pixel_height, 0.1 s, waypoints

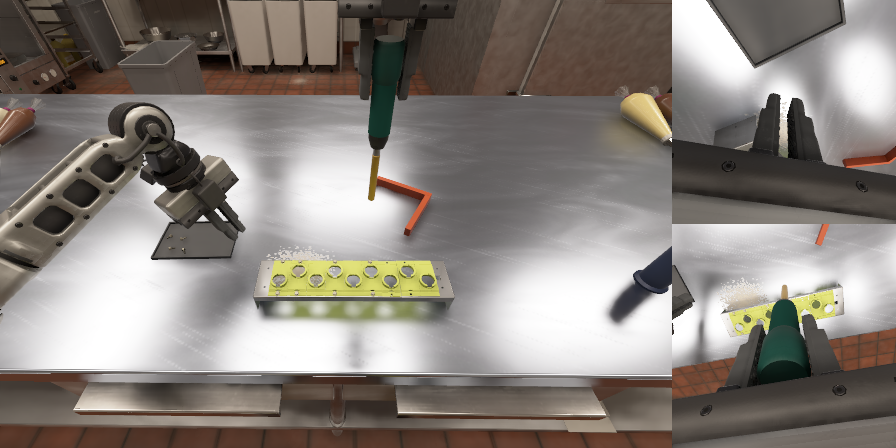R 57 135 365, -1 100 2, 100 1 0, 34. L -181 380 367, 34 94 3, 56 -23 80, 9. Base. Head 0 45. Camera 441, 0 71 71, 100 0 0

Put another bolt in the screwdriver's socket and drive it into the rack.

R383086308498501499490 L220226058488464508501 B501500500 E499496
